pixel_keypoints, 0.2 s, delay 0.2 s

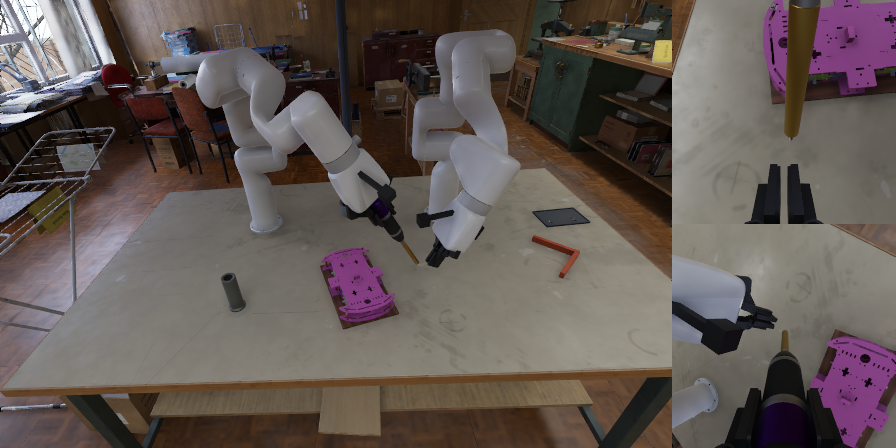R 99 -27 773, 55 65 51, -70 70 -14, 31. L 248 81 860, -40 80 44, -17 -54 82, 5. Camera 724, -8 -83 -55

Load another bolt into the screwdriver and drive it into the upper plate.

R499402580523464566516469576 L595495542566543540567549547
